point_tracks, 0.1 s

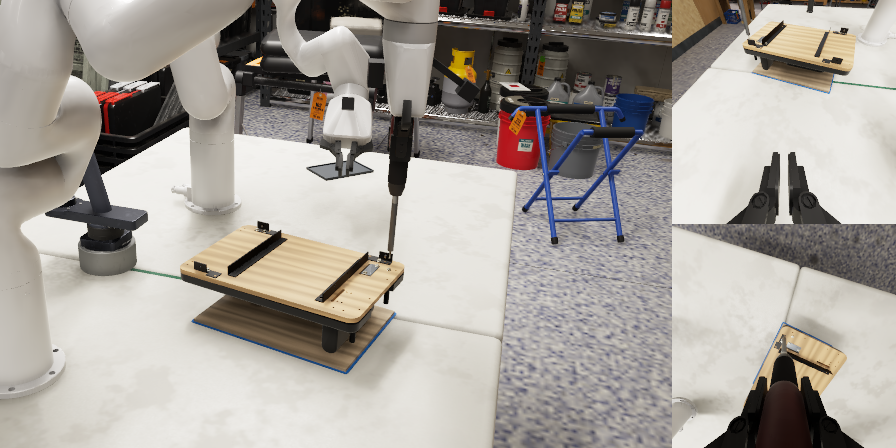R 96 -125 1055, -5 91 41, 0 41 -91, 33. L 18 -125 1439, -9 89 -46, -100 -7 5, 8. Camera 610, 5 -91 -40
0: (406.2, 59.6, 1.006)
1: (397.4, 134.7, 1.079)
2: (400.4, 145.4, 1.030)
10: (348.4, 114.8, 1.494)
11: (336.9, 161.9, 1.440)
12: (350.5, 162.8, 1.439)

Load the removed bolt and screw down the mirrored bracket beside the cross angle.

0: (405.8, 59.6, 1.006)
1: (397.8, 137.9, 1.064)
2: (398.9, 141.9, 1.046)
10: (345.0, 108.5, 1.531)
11: (336.8, 158.4, 1.491)
12: (350.4, 159.0, 1.492)
